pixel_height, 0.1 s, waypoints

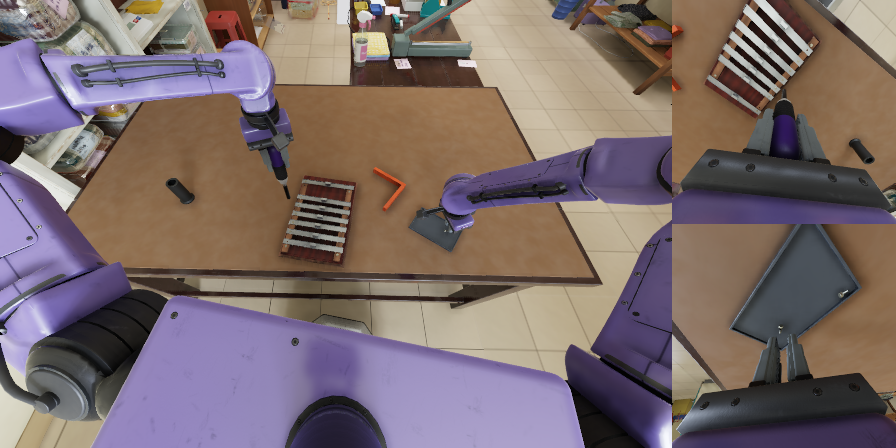R 360 622 334, 34 93 11, -24 -3 97, 14. L -143 419 399, 0 100 0, -94 0 -34, 31. Base. Camera 664, 0 88 48, 100 0 0

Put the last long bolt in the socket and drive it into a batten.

R454224048496529515497 L277162245502500500490 B500500500
